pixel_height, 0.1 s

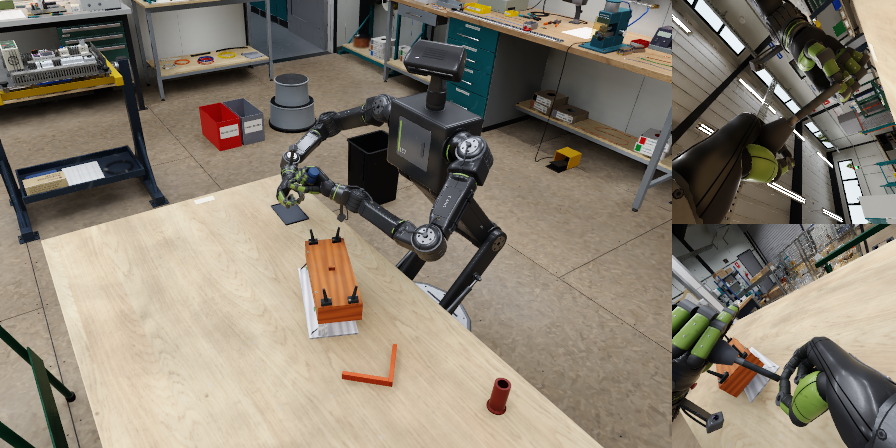R -110 972 1552, 63 32 -71, -76 6 -65, 0, tips 17 41 106, 19 50 107, 7 44 69, -10 41 61, -21 40 56. L -131 857 1491, -95 -10 -30, 26 30 -92, 0, tips 16 -42 124, 17 -52 123, 6 -42 77, -10 -38 74, -23 -36 71. Base. Camera 1103, 1 56 83, 100 -2 0

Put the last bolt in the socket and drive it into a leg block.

R299203134500500500500t502507496i501494496m500500498r500501499l500500499 L291183244501500500500t502486495i502512494m500499496r500498492l502498488 B500500500
